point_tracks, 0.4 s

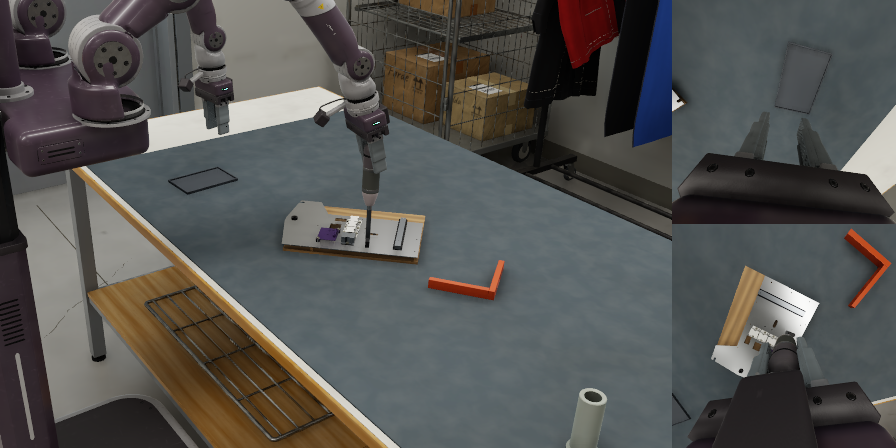R 79 -128 1684, 20 82 53, 44 41 -80, 36. L -291 -241 2000, 2 87 49, -67 -35 66, 40. Base. Camera 845, 2 -89 -45
0: (362.6, 109.2, 1.620)
1: (366.8, 156.6, 1.706)
2: (379.9, 166.0, 1.662)
10: (212.0, 78.2, 1.941)
11: (209.6, 121.8, 2.020)
12: (223.6, 128.5, 1.980)
base: (0.000, 0.000, 0.000)

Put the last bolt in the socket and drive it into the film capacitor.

0: (362.5, 110.6, 1.621)
1: (368.0, 158.6, 1.703)
2: (378.8, 166.4, 1.667)
10: (212.1, 78.3, 1.941)
11: (209.7, 121.8, 2.020)
12: (223.7, 128.5, 1.980)
